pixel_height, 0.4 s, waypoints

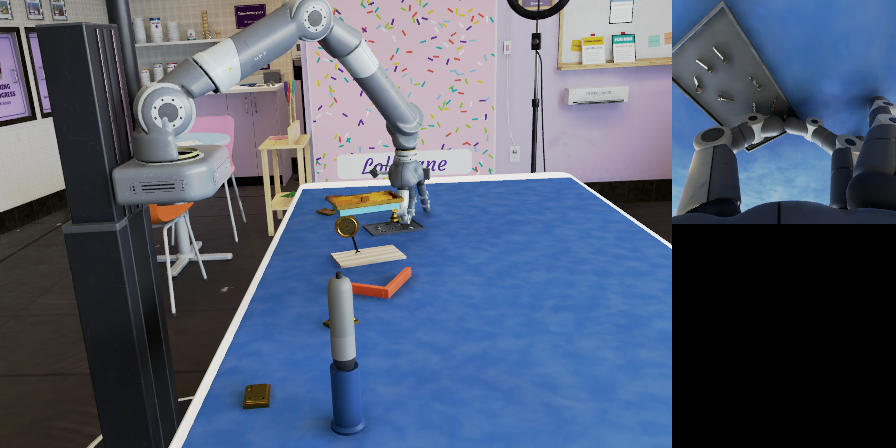R 172 496 1673, 0 100 3, 34 -3 94, 0, tips 0 -13 158, 30 112 167, 0 10 160, -30 114 166. Base. Camera 504, -2 28 96, 100 6 0

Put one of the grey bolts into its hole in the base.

R406217015500500500500t500501500i500496502m500497499r500502499 B500500500
